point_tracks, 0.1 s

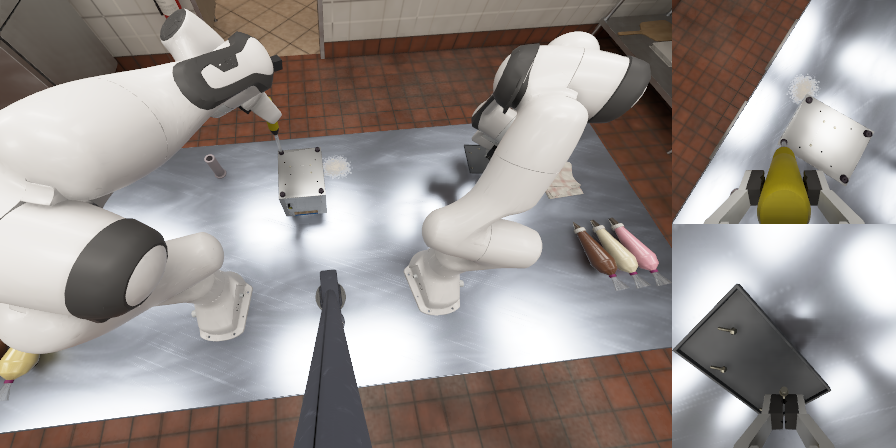R 632 -280 1031, 0 39 92, 76 60 -25, 2. L -194 -339 715, 36 8 93, 60 74 -30, 32. Camera 889, 0 -39 -92
0: (507.3, 133.8, 0.920)
1: (486.4, 153.4, 1.033)
2: (491.2, 156.1, 1.028)
10: (236.2, 78.0, 0.604)
11: (271.7, 109.6, 0.707)
12: (262.2, 98.6, 0.723)

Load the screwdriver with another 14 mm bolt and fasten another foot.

0: (507.2, 133.8, 0.920)
1: (486.5, 153.5, 1.033)
2: (491.0, 156.0, 1.028)
10: (236.0, 78.0, 0.601)
11: (268.7, 106.2, 0.710)
12: (265.0, 102.0, 0.716)
